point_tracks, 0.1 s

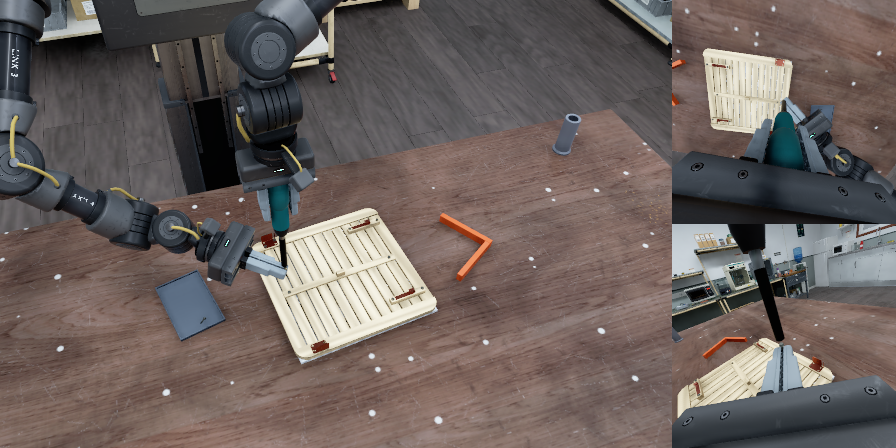R -103 86 1071, 94 34 -4, -28 71 -65, 2. L -92 -24 942, -1 67 74, -95 23 -22, 34. Base. Camera 1007, 1 -67 -74
0: (218.8, 247.4, 1.076)
1: (281.3, 265.2, 1.078)
2: (277.2, 274.2, 1.064)
10: (273.5, 151.7, 0.853)
11: (262.3, 211.7, 0.936)
12: (294.8, 204.4, 0.948)
base: (0.000, 0.000, 0.000)

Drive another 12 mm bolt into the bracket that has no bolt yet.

0: (218.7, 247.1, 1.076)
1: (281.4, 264.7, 1.078)
2: (277.1, 274.1, 1.064)
10: (273.8, 154.0, 0.858)
11: (272.8, 211.3, 0.944)
12: (284.9, 208.5, 0.949)
